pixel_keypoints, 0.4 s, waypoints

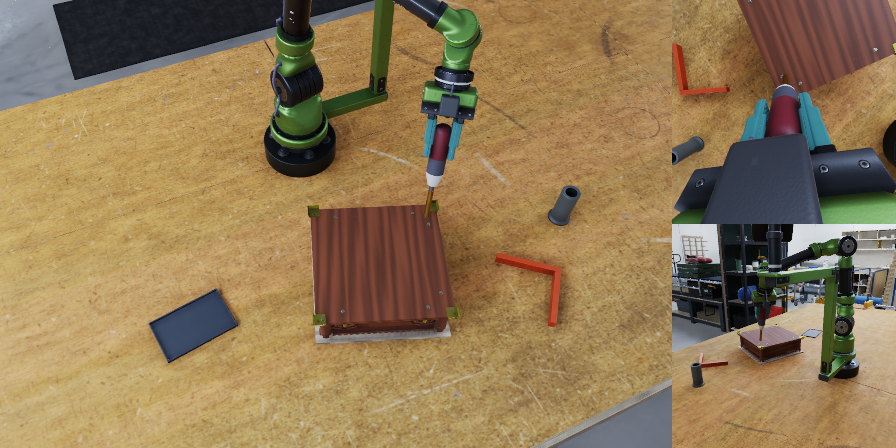R 194 -138 1148, -11 89 45, -98 -16 9, 33. Camera 1097, 1 -58 -81

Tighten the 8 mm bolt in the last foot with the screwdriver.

R614305447610396473587383478
